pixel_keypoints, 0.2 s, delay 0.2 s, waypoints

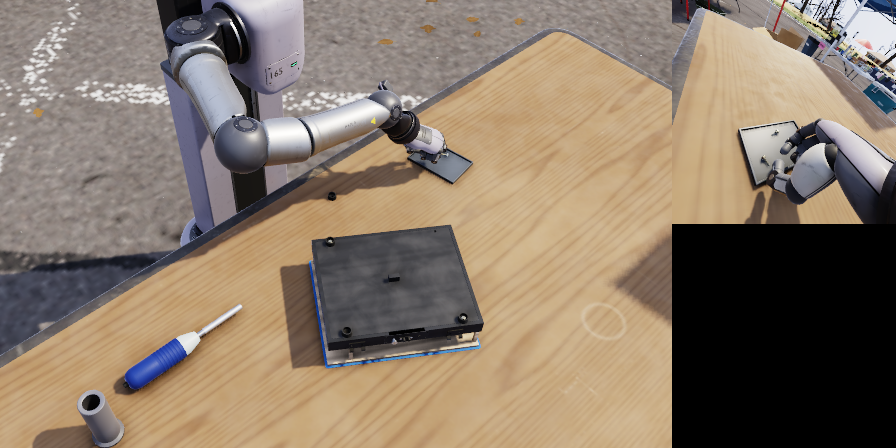R 180 -145 1435, -2 38 93, 99 10 -2, 3, tips 14 28 90, 15 51 92, 6 36 62, -9 33 56. Base. Camera 1788, 1 -64 -77

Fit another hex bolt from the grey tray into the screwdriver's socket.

R594359518581401516589402516t500500501i500500500m500500500r500500500 B500500500
